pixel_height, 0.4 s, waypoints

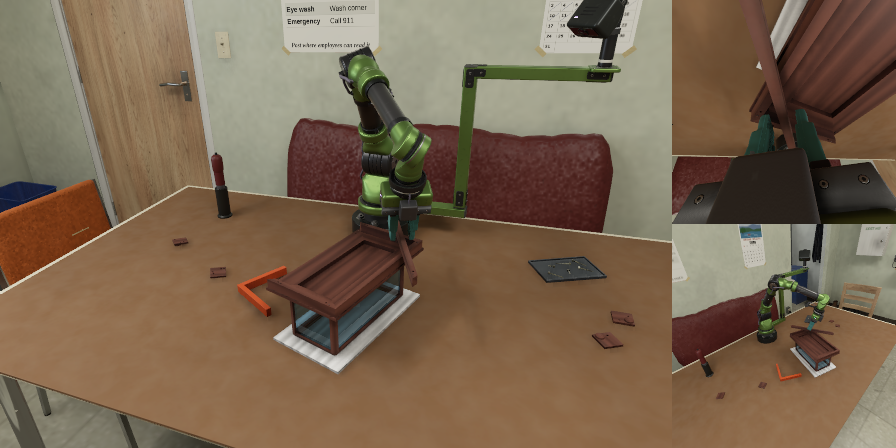R 122 447 883, -1 94 34, -100 0 -3, 28. Camera 625, -1 43 90, 100 3 0

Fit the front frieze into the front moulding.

R401236165500500500500
